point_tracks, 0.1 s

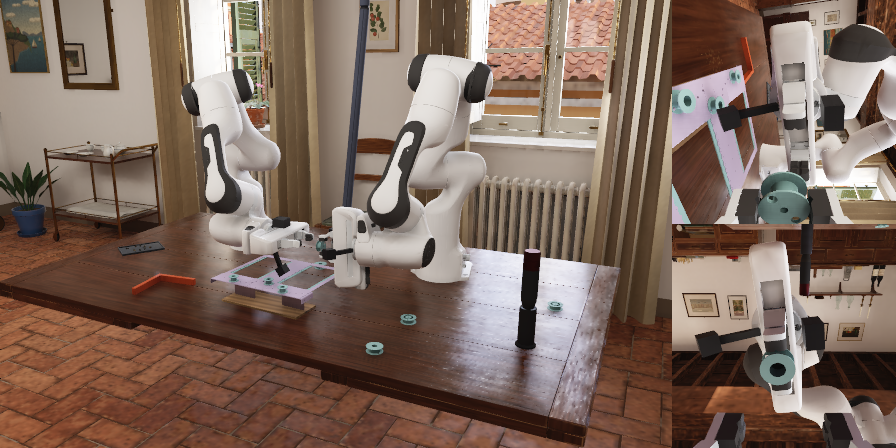R -87 42 1584, 88 11 -45, 47 -24 85, 47. L -29 57 1551, -88 -3 48, -4 -99 -13, 28. Camera 669, -1 -96 -27
0: (263.1, 233.7, 1.638)
1: (294.8, 242.7, 1.555)
2: (308.0, 235.8, 1.612)
10: (365.9, 247.7, 1.493)
11: (323.0, 236.0, 1.547)
12: (323.8, 254.5, 1.554)

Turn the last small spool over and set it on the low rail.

0: (263.1, 233.7, 1.638)
1: (294.8, 242.7, 1.556)
2: (307.9, 235.9, 1.612)
10: (361.2, 247.2, 1.503)
11: (318.7, 233.1, 1.553)
12: (319.0, 249.2, 1.564)
